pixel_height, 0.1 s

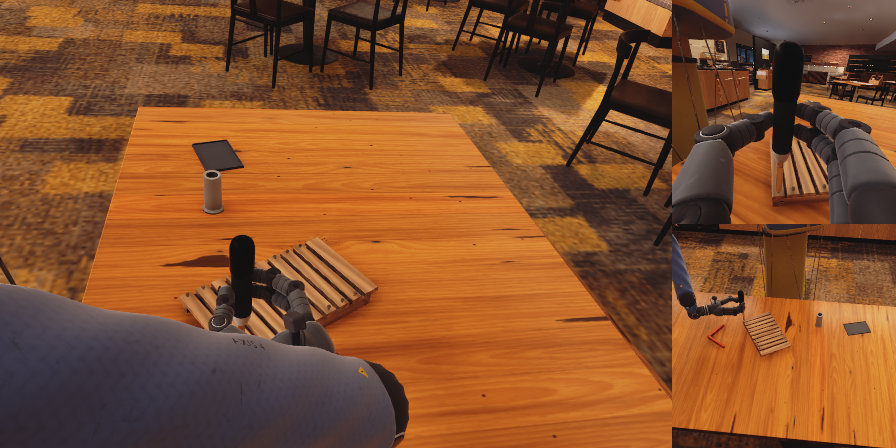R -76 529 553, -55 0 83, 83 0 55, 23, tips 0 -23 177, 15 22 178, -15 22 178. Base. Camera 708, 6 58 81, 100 -10 0

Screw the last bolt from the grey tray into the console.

R237294180500500500485t500523490i500482494m500481492 B500500500
